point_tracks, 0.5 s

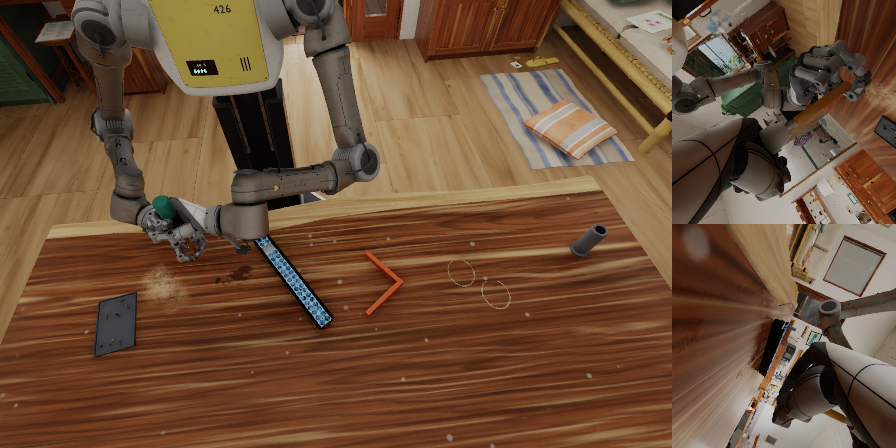R -367 88 897, 44 84 -32, 90 -39 21, 0, tips 19 46 123, 20 57 123, 7 47 72, -11 45 64. L -409 30 747, -83 49 -25, 55 67 -51, 0, tips 22 -63 116, 21 -40 74, 6 -39 73, -10 -35 67. Base. Camera 869, -2 -56 -83
0: (178.7, 218.1, 0.935)
1: (188.6, 258.8, 0.895)
2: (196.2, 255.6, 0.899)
3: (0.019, 0.046, 0.123)
4: (0.020, 0.057, 0.123)
5: (0.007, 0.047, 0.072)
6: (-0.011, 0.045, 0.064)
10: (196.7, 210.0, 0.778)
11: (145.7, 240.0, 0.742)
12: (143.2, 233.6, 0.753)
13: (0.022, -0.063, 0.116)
14: (0.021, -0.040, 0.074)
15: (0.006, -0.039, 0.073)
16: (-0.010, -0.035, 0.067)
base: (0.000, 0.000, 0.000)

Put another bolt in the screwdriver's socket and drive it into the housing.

0: (178.5, 217.9, 0.934)
1: (188.3, 258.6, 0.894)
2: (195.9, 255.4, 0.898)
3: (0.019, 0.049, 0.121)
4: (0.021, 0.052, 0.121)
6: (-0.010, 0.044, 0.065)
10: (195.2, 210.7, 0.779)
11: (143.8, 239.9, 0.745)
12: (141.6, 233.4, 0.755)
13: (0.024, -0.071, 0.111)
14: (0.022, -0.046, 0.059)
15: (0.006, -0.050, 0.064)
16: (-0.011, -0.044, 0.058)
